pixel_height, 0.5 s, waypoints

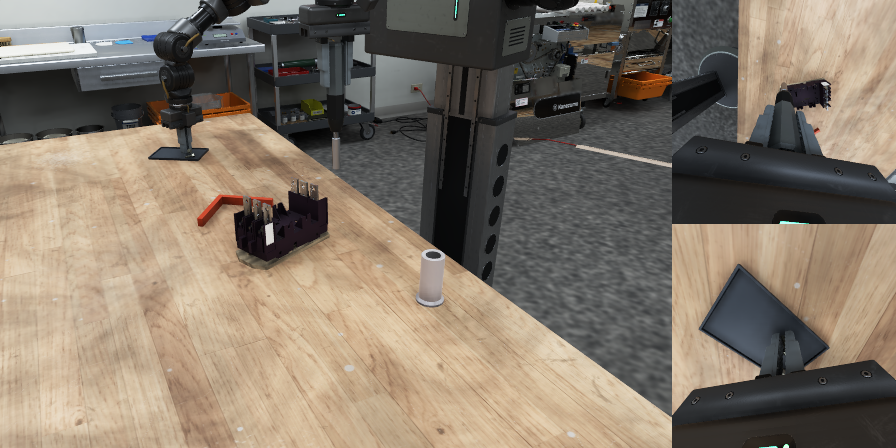R -442 525 1563, 0 100 0, 66 0 75, 6. L -2 205 982, 1 100 0, -91 1 -42, 29. Base. Camera 540, 0 44 90, 100 1 0

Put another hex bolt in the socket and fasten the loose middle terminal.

R185146019500500500494 L335077337499500500471 B500500500
